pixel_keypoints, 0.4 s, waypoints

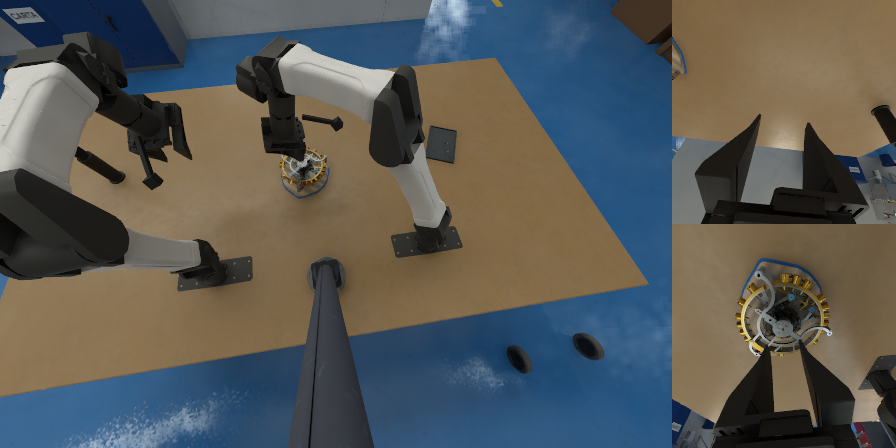R -102 -202 637, -17 41 90, 23 90 -37, 38. L -398 -166 560, -7 2 100, -99 10 -7, 58. Camera 621, 0 -39 -92

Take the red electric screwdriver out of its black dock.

R465340500462381500465405500 L241353412265384408301366431
